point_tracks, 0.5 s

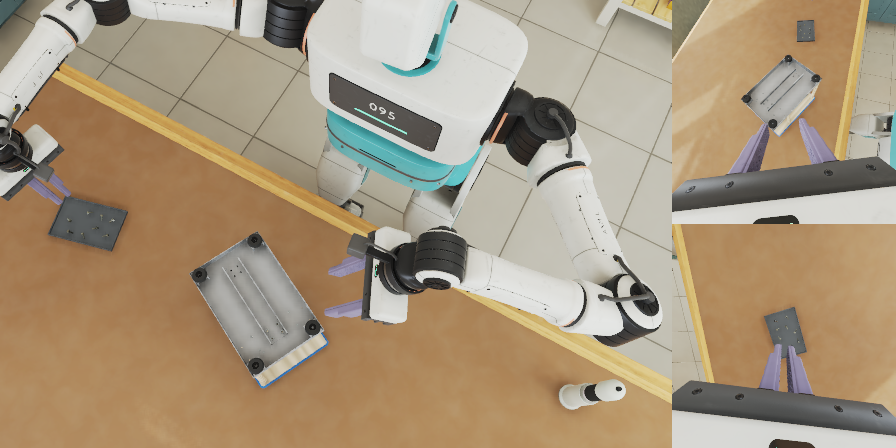R -540 -59 1144, 1 33 94, -64 72 -25, 11. L 1 109 948, -50 25 83, 9 -94 34, 56. Base. Camera 1220, 0 -34 -94
0: (26.9, 166.5, 1.031)
1: (63.9, 187.0, 1.148)
2: (51.8, 198.3, 1.140)
10: (377.1, 277.5, 0.849)
11: (337.5, 268.0, 0.962)
12: (333.3, 314.0, 0.935)
base: (0.000, 0.000, 0.000)

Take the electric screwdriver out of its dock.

0: (24.7, 180.7, 1.128)
1: (58.8, 198.2, 1.245)
2: (46.7, 209.8, 1.236)
10: (461.6, 296.9, 0.834)
11: (411.6, 285.0, 0.947)
12: (409.9, 332.3, 0.921)
